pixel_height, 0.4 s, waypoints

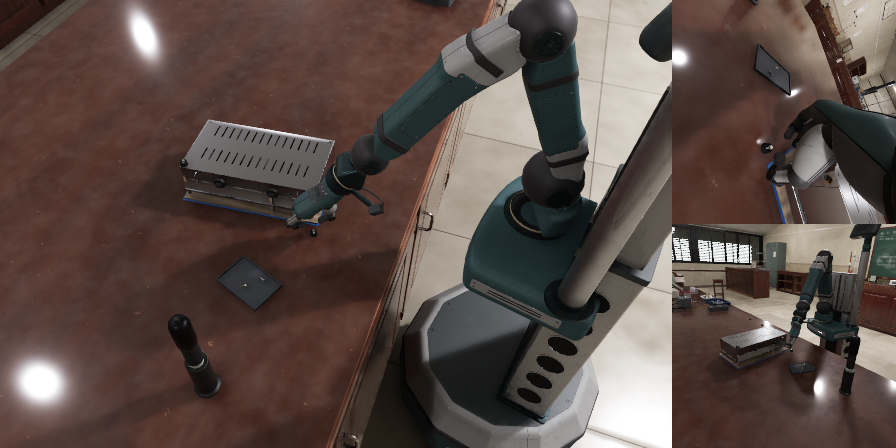R -61 917 746, -7 97 23, -96 0 -30, 14, tips 17 26 106, 17 67 108, 6 43 74. Base. Camera 944, -1 78 63, 100 1 0

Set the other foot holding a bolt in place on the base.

R312232000500500500501t500500500i500499500m500500500 B500500500
